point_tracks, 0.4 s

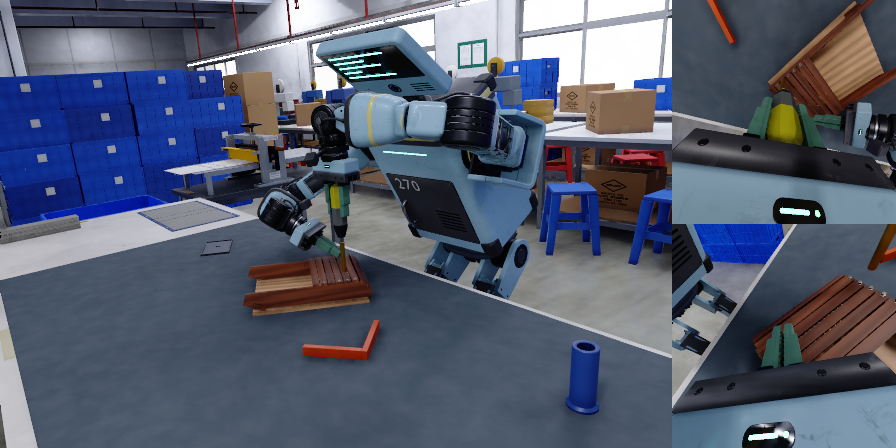R 4 76 1350, 83 52 -21, -39 28 -88, 3. L 6 -32 1154, 7 96 26, -66 -15 73, 33. Base. Camera 513, -8 -96 -27
0: (300.5, 227.9, 1.375)
1: (338.0, 249.4, 1.361)
2: (334.7, 252.2, 1.340)
10: (333.6, 158.0, 1.123)
11: (329.9, 207.9, 1.173)
12: (345.2, 210.8, 1.134)
base: (0.000, 0.000, 0.000)

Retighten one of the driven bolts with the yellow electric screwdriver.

0: (300.7, 230.3, 1.377)
1: (338.5, 251.5, 1.363)
2: (334.6, 254.7, 1.340)
10: (336.5, 163.9, 1.130)
11: (337.2, 214.1, 1.169)
12: (343.3, 215.3, 1.153)
